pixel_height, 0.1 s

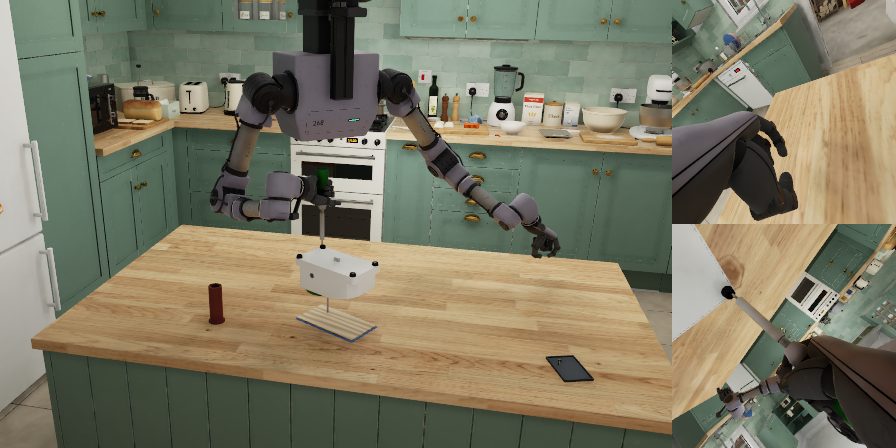R 27 549 1776, 98 14 14, -17 31 93, 0, tips 33 78 94, 26 110 121, 5 37 67, -11 32 64, -25 27 65. L 729 834 2043, 0 100 0, -89 0 -45, 10, tips 16 -29 108, 23 -65 110, 5 -43 74, -11 -40 66, -27 -38 60. Base. Camera 901, 0 33 94, 100 -1 0

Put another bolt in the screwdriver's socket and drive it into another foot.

R342199349500500501500t500500499i500501500m501506492r500510489l499510480 L542257066500500500501t500500500m500500500r500500500l500500499
